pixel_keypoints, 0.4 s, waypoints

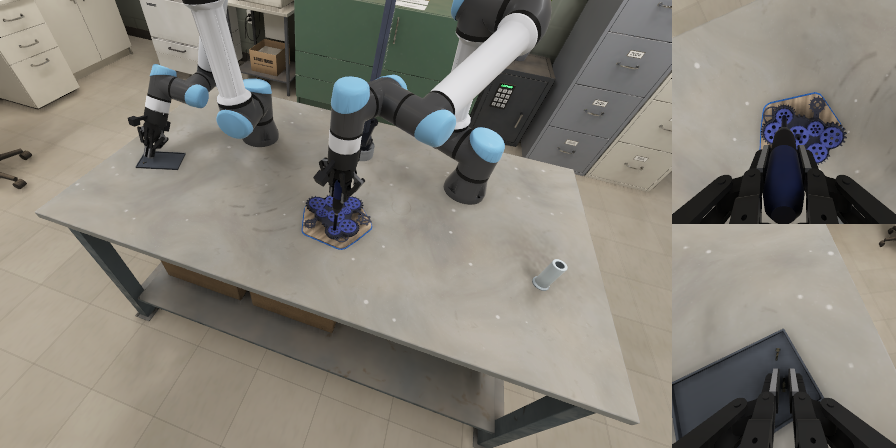R -685 -269 1194, -33 91 27, -89 -39 25, 10. L 8 -87 876, -8 66 75, -78 -51 37, 30. Camera 796, 7 -66 -75

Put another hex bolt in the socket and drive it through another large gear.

R316341488317393499311389499 L506393494497442492508453496
